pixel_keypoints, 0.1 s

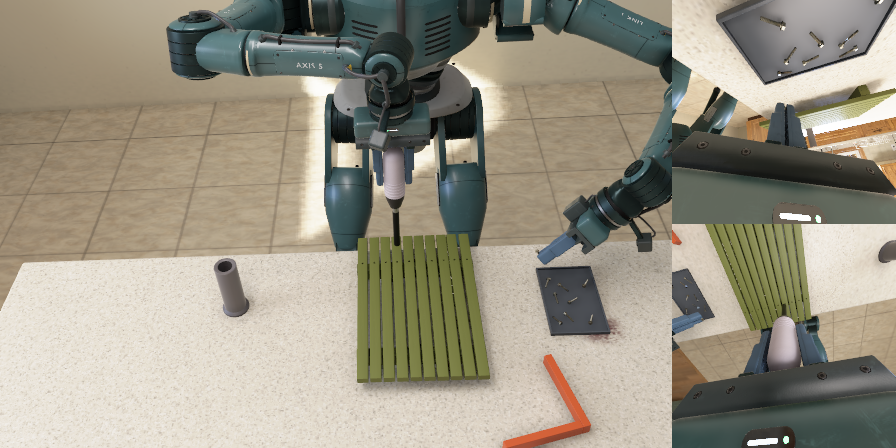R 92 -77 1143, 9 72 69, -100 5 8, 34. L 363 53 1240, -59 57 58, -43 38 -82, 2. Base. Camera 986, -8 -72 -69

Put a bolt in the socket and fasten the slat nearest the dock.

R554332500564425501550426498 L763494513699545504699538501
